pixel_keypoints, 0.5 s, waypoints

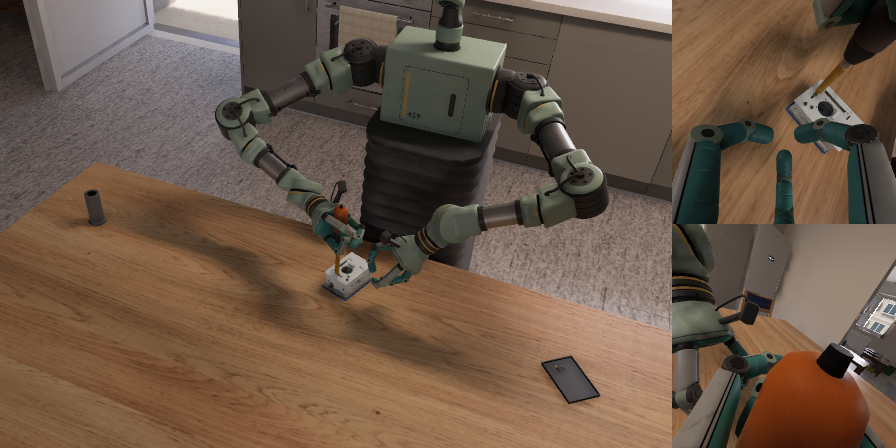R 41 49 1505, 50 53 -68, -86 38 -34, 0, tips 0 0 136, -14 -15 80, 1 -1 86. L 92 129 1591, -70 55 46, -47 -83 28, 26, tips 0 21 132, 18 -11 132, -18 -10 133. Base. Camera 1158, 4 -79 -61

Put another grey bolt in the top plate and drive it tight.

R493486495525524495514531494t500500500i533517439m486515434 L575540500534570499541590501i501501501m500500500 B500500500
